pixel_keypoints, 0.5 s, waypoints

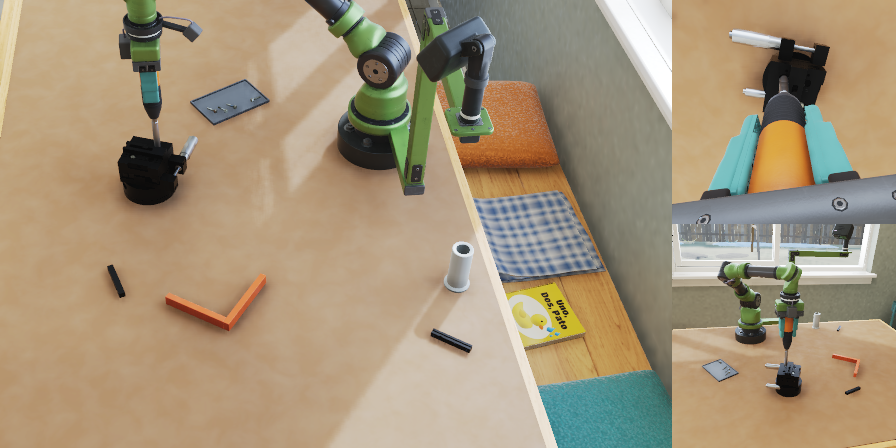R -343 -251 1823, -4 71 70, 14 70 -70, 36. Camera 1354, 4 -71 -70

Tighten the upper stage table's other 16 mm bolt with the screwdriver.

R309219502315295495315305509
